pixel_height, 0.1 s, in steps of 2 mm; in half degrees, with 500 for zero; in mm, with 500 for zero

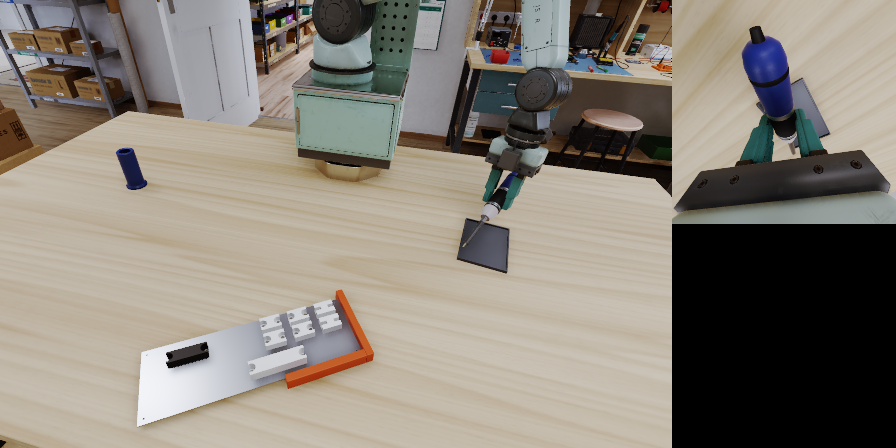R 357 406 624, -9 99 -10, 73 0 -68, 32. Camera 1247, 2 61 79, 100 -3 0

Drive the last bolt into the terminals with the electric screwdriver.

R494197422501497500468
